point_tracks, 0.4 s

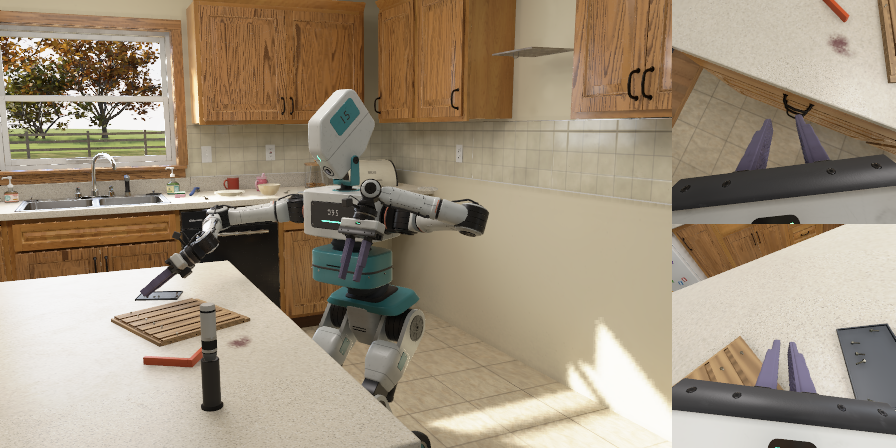R -629 225 1985, -77 63 -9, 3 17 99, 14. L 39 149 1710, -25 95 -18, -79 -9 61, 40. Base. Camera 594, -1 -99 -16
0: (173.9, 267.6, 1.996)
1: (143.5, 290.6, 1.969)
2: (147.0, 291.1, 2.002)
10: (358.9, 235.1, 1.732)
11: (340.4, 273.7, 1.728)
12: (357.2, 276.7, 1.692)
base: (0.000, 0.000, 0.000)

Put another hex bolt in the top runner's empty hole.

0: (172.6, 257.0, 2.036)
1: (152.5, 285.5, 2.045)
2: (162.0, 286.7, 2.075)
10: (358.7, 235.1, 1.732)
11: (340.3, 273.7, 1.728)
12: (357.1, 276.7, 1.692)
